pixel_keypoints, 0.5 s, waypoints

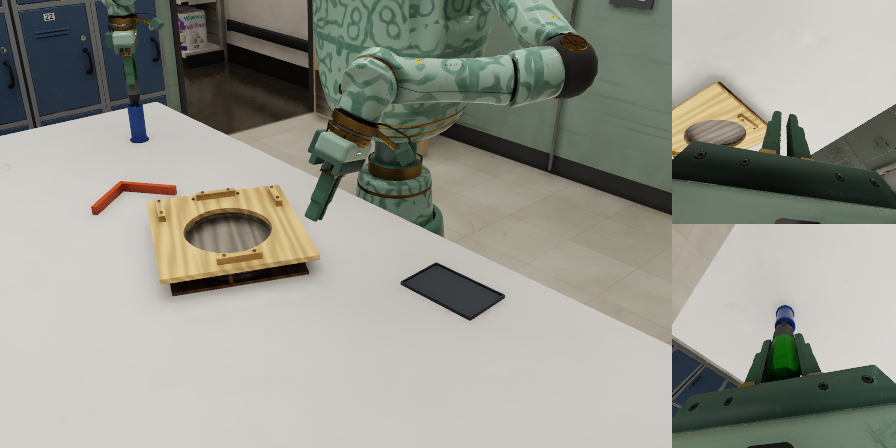R -514 -368 1743, 1 88 47, 17 46 -87, 30. L -30 -19 1033, -39 88 28, -34 14 -93, 9. Base. Camera 1402, 0 -89 -46

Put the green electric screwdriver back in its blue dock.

R289212502297282498296287505 L512371499476481498484478502 B500500499
